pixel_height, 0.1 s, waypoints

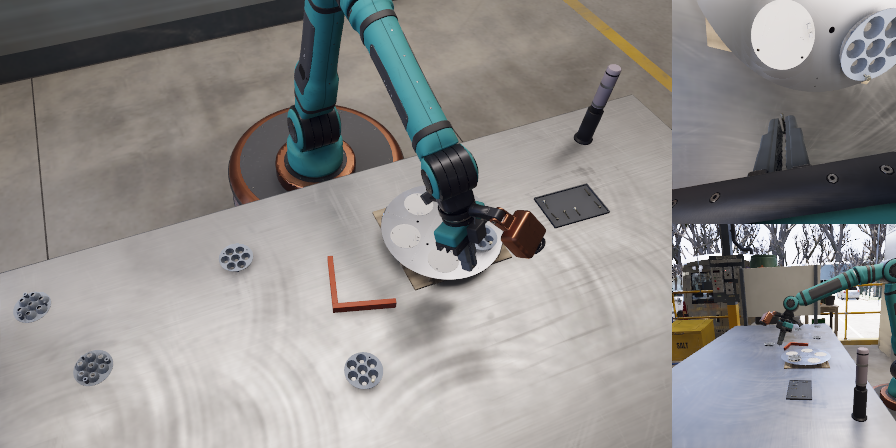R 266 950 664, 29 93 -22, 64 -2 76, 6. Base. Camera 1046, 0 78 63, 100 0 0

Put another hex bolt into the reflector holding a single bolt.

R445278094490492487494 B500499500
